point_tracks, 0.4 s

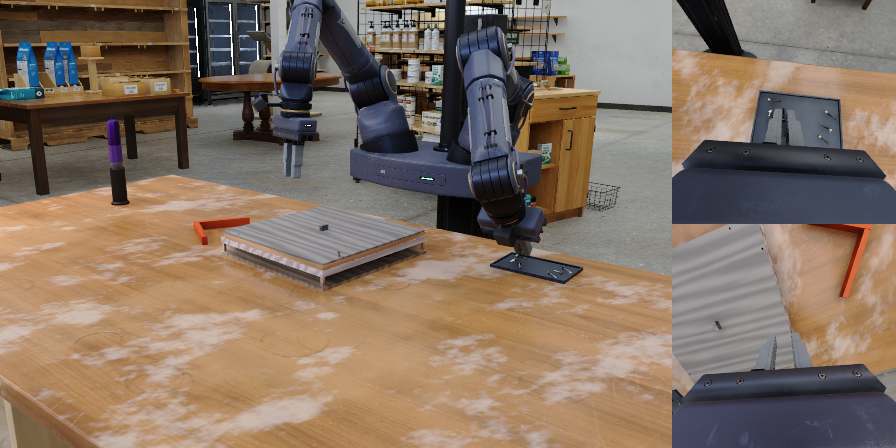R -97 -115 1445, -7 98 21, -55 -21 81, 21. L 362 46 1268, 43 54 72, 79 17 -59, 6. Base. Camera 431, 0 -96 -27
0: (294.2, 116.1, 1.420)
1: (296.0, 172.3, 1.429)
2: (286.6, 169.6, 1.462)
10: (507.4, 212.5, 1.181)
11: (528.5, 248.2, 1.260)
12: (515.6, 245.6, 1.276)
base: (0.000, 0.000, 0.000)

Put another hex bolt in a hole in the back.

0: (294.1, 116.1, 1.421)
1: (295.9, 172.3, 1.429)
2: (286.6, 169.6, 1.462)
10: (471.0, 190.4, 1.174)
11: (486.4, 239.2, 1.242)
12: (476.8, 237.0, 1.254)
